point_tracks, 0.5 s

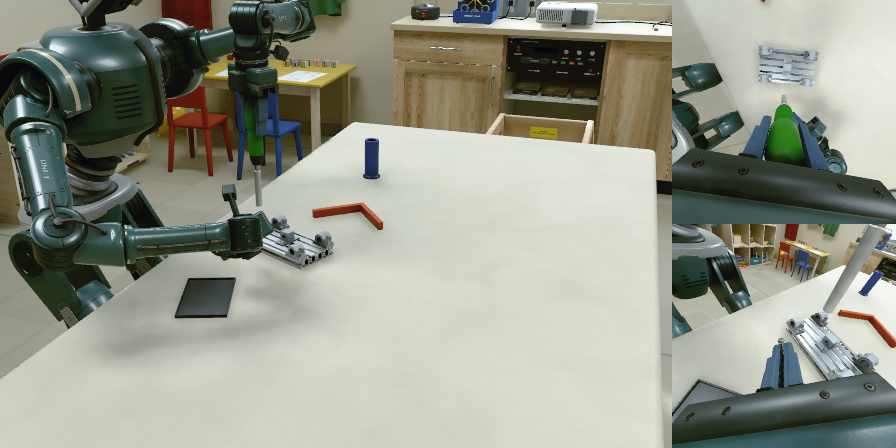R -192 26 1478, -15 4 99, 85 -51 15, 3. L -160 -193 1441, 1 92 39, 62 30 -72, 36. Base. Camera 682, -1 -92 -39
0: (242.0, 234.5, 1.359)
1: (235.7, 238.8, 1.476)
2: (245.4, 233.0, 1.480)
10: (250.9, 64.8, 1.394)
11: (261.9, 128.7, 1.421)
12: (246.4, 122.8, 1.461)
base: (0.000, 0.000, 0.000)

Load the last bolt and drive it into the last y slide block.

0: (238.4, 240.0, 1.373)
1: (243.6, 232.3, 1.492)
2: (253.2, 229.8, 1.491)
10: (250.7, 64.2, 1.394)
11: (260.3, 127.6, 1.424)
12: (247.6, 122.8, 1.457)
